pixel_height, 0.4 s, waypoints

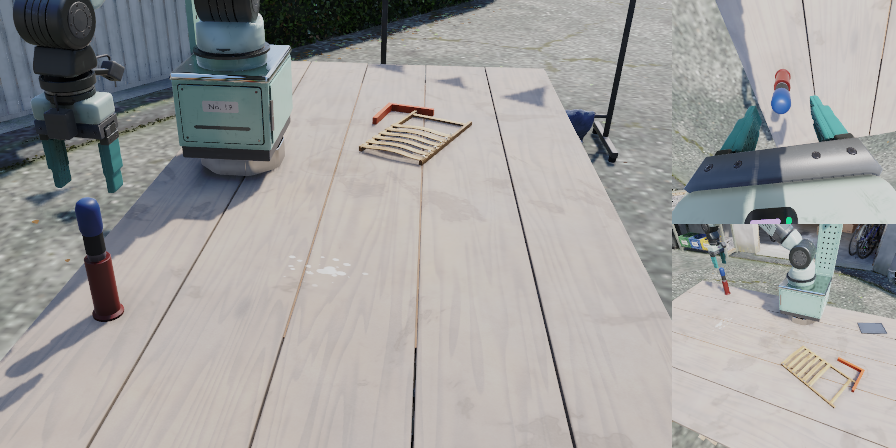R -352 404 865, 0 100 2, 98 0 -20, 70. Camera 634, 0 48 88, 100 0 0

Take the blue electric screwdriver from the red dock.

R084182225498504500500
